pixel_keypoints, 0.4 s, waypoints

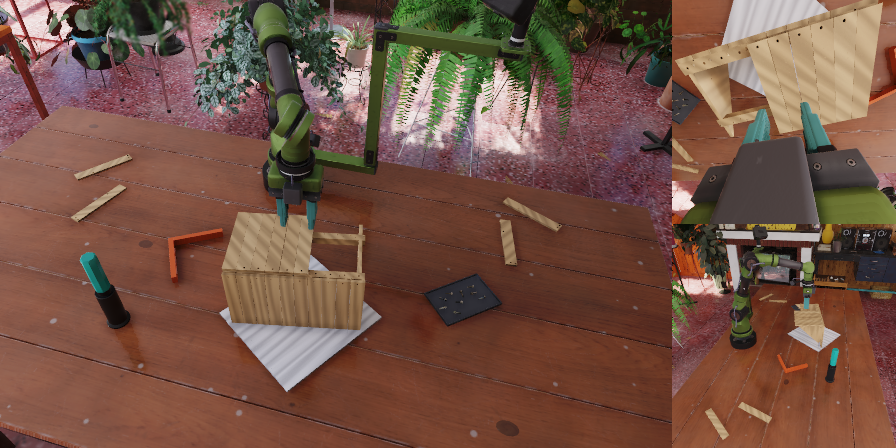R -75 -9 949, -3 72 70, -99 -10 7, 44. Camera 887, 2 -72 -70

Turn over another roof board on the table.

R412407512431489501406470522
